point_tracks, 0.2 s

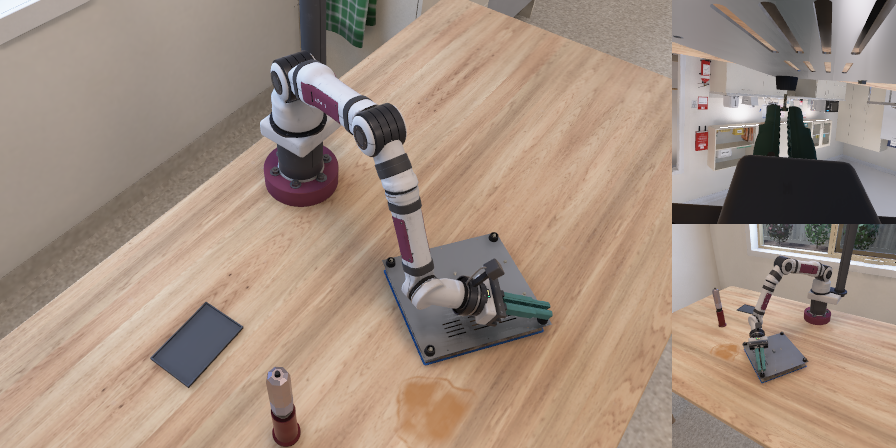R 377 157 1062, 94 19 28, -2 -78 62, 6. Camera 986, 1 -63 -77
0: (484.9, 298.8, 1.028)
1: (544.0, 315.4, 1.054)
2: (540.5, 302.8, 1.070)

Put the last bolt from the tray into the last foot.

0: (484.8, 300.0, 1.032)
1: (543.3, 315.0, 1.059)
2: (540.6, 305.4, 1.071)
